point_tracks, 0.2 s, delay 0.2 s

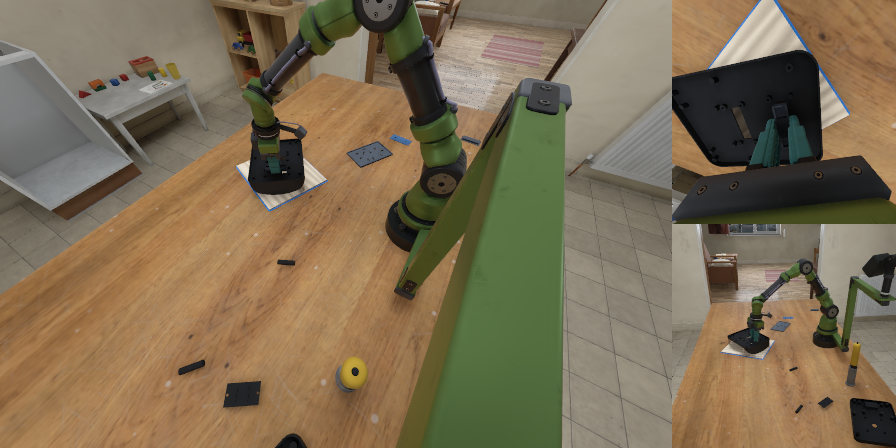R -187 -178 691, -7 49 87, 14 87 -48, 17. Camera 537, 0 -59 -81
0: (267.0, 132.3, 0.586)
1: (274.3, 160.7, 0.699)
2: (274.4, 169.6, 0.682)

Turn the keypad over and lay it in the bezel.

0: (267.7, 134.9, 0.593)
1: (274.8, 164.7, 0.702)
2: (274.8, 169.5, 0.692)
